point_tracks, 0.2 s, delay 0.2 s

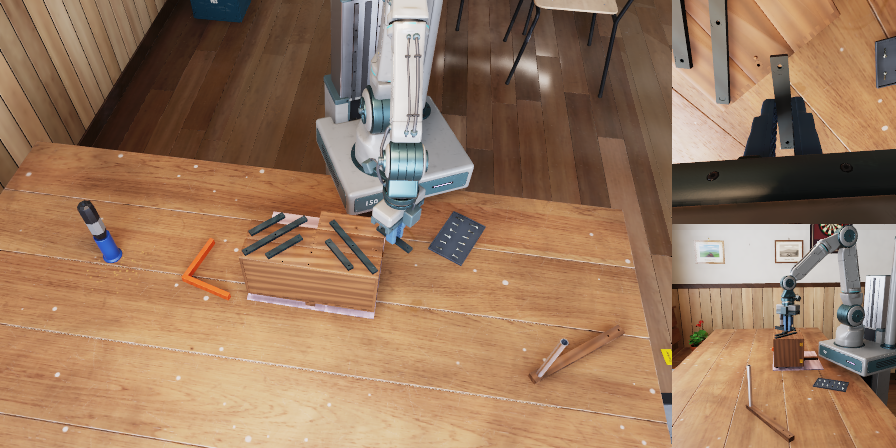R 124 22 1165, 0 61 79, 69 -57 44, 12. Base. Camera 1937, 0 -60 -80
0: (398.7, 197.0, 1.070)
1: (388.6, 238.0, 1.158)
2: (398.5, 229.2, 1.172)
base: (0.000, 0.000, 0.000)

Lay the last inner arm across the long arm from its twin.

0: (370.8, 191.0, 1.099)
1: (364.0, 229.1, 1.191)
2: (371.5, 224.8, 1.198)
